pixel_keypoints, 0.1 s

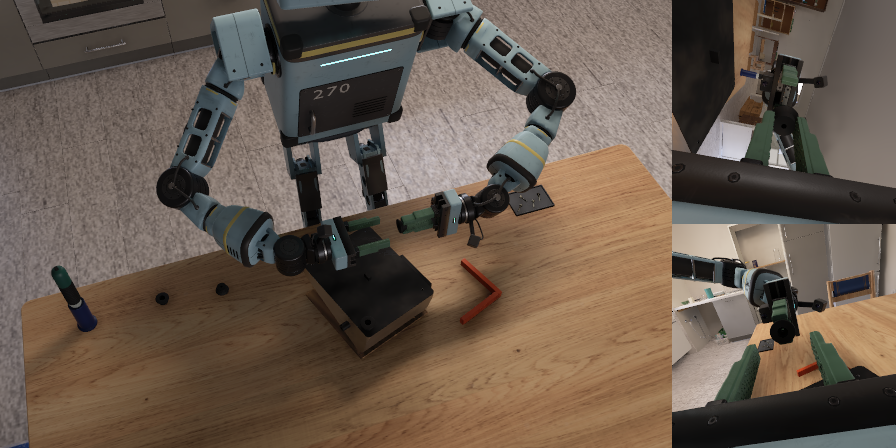R 98 18 1639, 95 -25 17, 30 75 -60, 56. L 160 0 1650, -95 25 -17, -3 -62 -79, 22. Base. Camera 2300, -2 -62 -79

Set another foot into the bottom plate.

R494530501 L618479500570495505569503495
